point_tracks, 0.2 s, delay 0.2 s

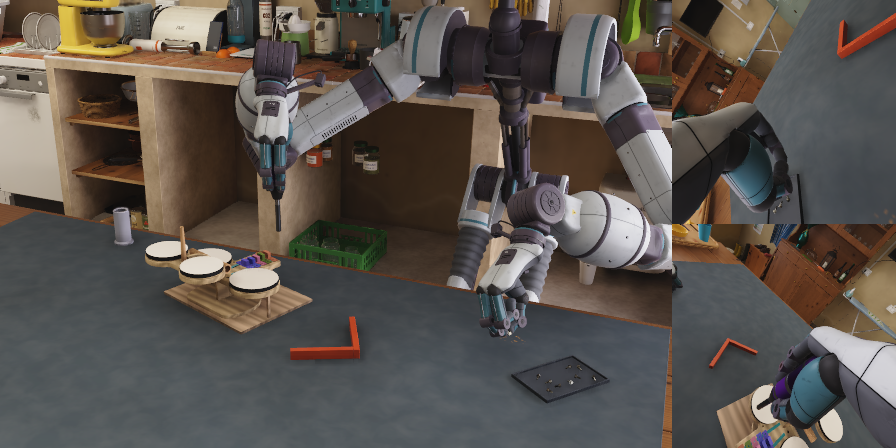R -122 -92 1617, 0 92 38, -11 38 -92, 26, tips 22 34 153, 33 80 154, 10 81 154. L 317 206 1443, 16 99 5, 73 -15 66, 0, tips 24 -50 133, 28 -66 135, 9 -54 85. Base. Camera 1547, 0 -93 -37
0: (274.4, 121.6, 1.572)
1: (277.8, 174.7, 1.638)
2: (273.8, 182.0, 1.596)
3: (0.022, 0.034, 0.153)
4: (0.033, 0.080, 0.154)
5: (0.010, 0.081, 0.154)
10: (497.6, 271.0, 1.437)
11: (510.7, 333.7, 1.449)
12: (504.3, 336.5, 1.436)
13: (0.024, -0.050, 0.133)
14: (0.028, -0.066, 0.135)
15: (0.009, -0.054, 0.085)
base: (0.000, 0.000, 0.000)

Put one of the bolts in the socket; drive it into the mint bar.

0: (274.5, 121.0, 1.571)
1: (277.3, 175.3, 1.631)
2: (274.6, 180.1, 1.603)
3: (0.025, 0.058, 0.146)
4: (0.031, 0.069, 0.151)
5: (0.009, 0.069, 0.150)
10: (469.3, 254.0, 1.465)
11: (486.7, 316.9, 1.451)
12: (478.5, 318.3, 1.441)
13: (0.025, -0.052, 0.132)
14: (0.028, -0.064, 0.134)
15: (0.008, -0.054, 0.085)
